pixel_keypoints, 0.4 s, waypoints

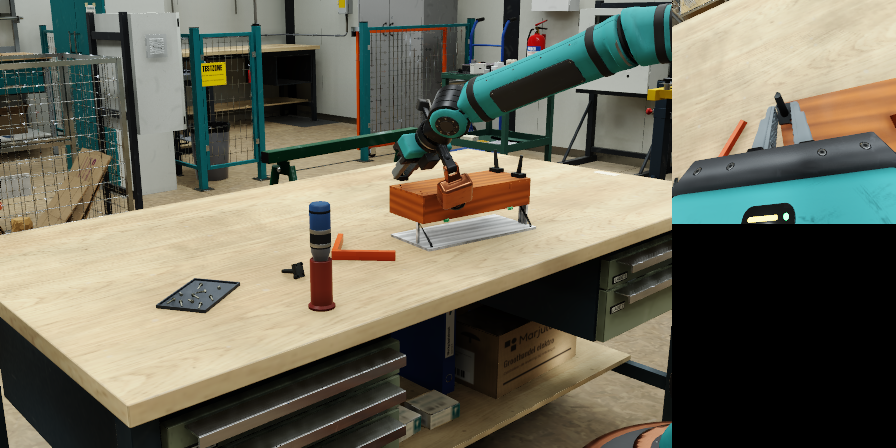R 147 -116 1749, -38 48 79, 86 -14 49, 19. Camera 505, -2 -96 -26

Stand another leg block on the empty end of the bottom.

R590378501561425504568423498
